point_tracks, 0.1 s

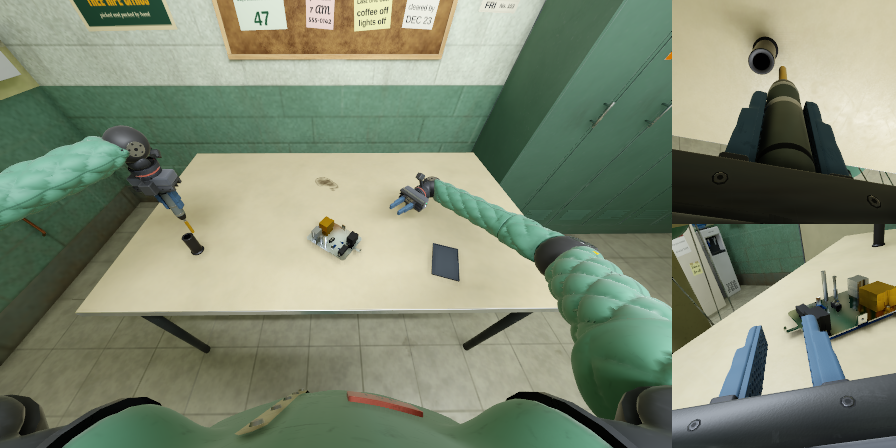R 237 -60 880, -81 47 -35, -58 -60 54, 31. L -519 -63 717, 1 65 76, 100 -1 0, 29. Base. Head -1 47. Camera 733, 0 -67 -74
0: (416.2, 194.9, 0.922)
1: (400.1, 211.6, 0.866)
2: (390.7, 204.3, 0.894)
10: (148.9, 172.7, 0.626)
11: (180.5, 203.3, 0.717)
12: (165.1, 203.5, 0.717)
base: (0.000, 0.000, 0.000)
head: (-0.011, 0.825)

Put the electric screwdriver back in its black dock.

0: (416.2, 195.0, 0.923)
1: (400.1, 211.6, 0.867)
2: (390.7, 204.3, 0.894)
10: (137.8, 173.6, 0.621)
11: (166.3, 204.4, 0.713)
12: (159.9, 204.5, 0.712)
